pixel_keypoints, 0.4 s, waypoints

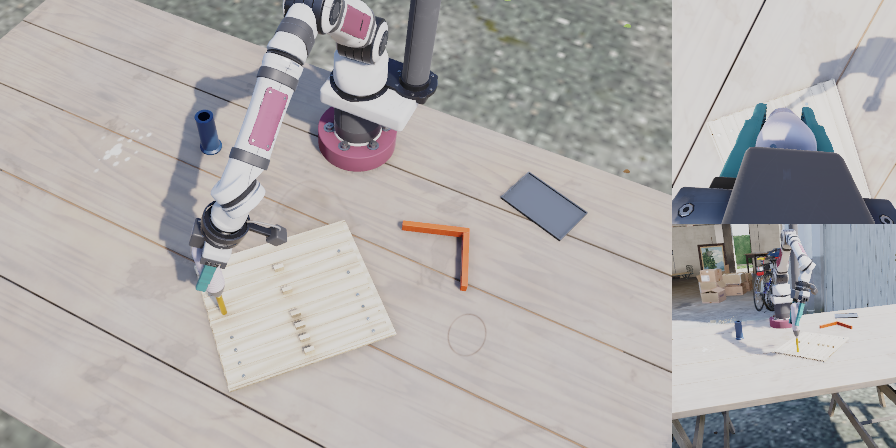R -215 80 1067, -34 50 79, 7 -83 56, 36. Camera 1091, 0 -56 -83

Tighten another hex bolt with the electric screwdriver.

R385521504367591506372555501
